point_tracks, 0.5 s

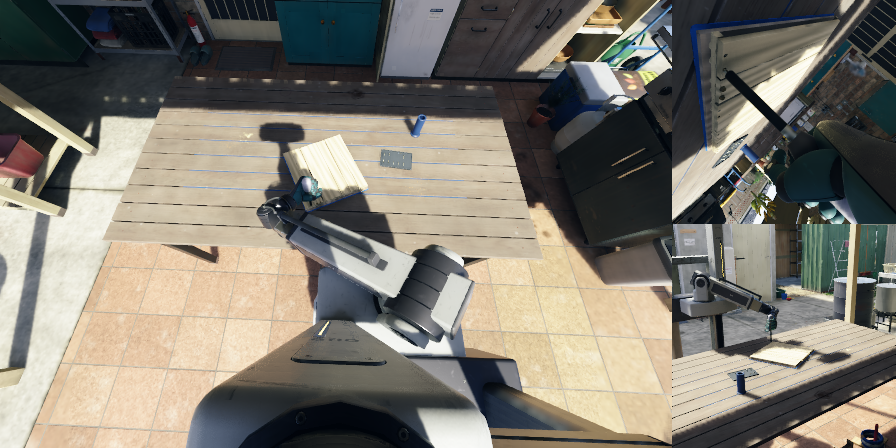R -43 -132 848, 99 -11 12, -15 -83 53, 0, tips 36 65 102, 18 32 74, 5 29 74, -8 26 68, -20 27 70. Base. Camera 884, 0 -36 -93
0: (291.5, 190.9, 0.834)
1: (323.9, 190.0, 0.843)
2: (323.2, 186.1, 0.854)
3: (0.036, 0.065, 0.102)
4: (0.018, 0.032, 0.074)
5: (0.005, 0.029, 0.074)
6: (-0.008, 0.026, 0.068)
7: (-0.020, 0.027, 0.070)
base: (0.000, 0.000, 0.000)

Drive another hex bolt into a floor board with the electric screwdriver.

0: (292.0, 191.2, 0.838)
1: (324.2, 190.2, 0.846)
2: (323.5, 186.3, 0.857)
3: (0.034, 0.067, 0.101)
4: (0.019, 0.031, 0.073)
5: (0.005, 0.029, 0.073)
6: (-0.009, 0.027, 0.055)
7: (-0.017, 0.027, 0.050)
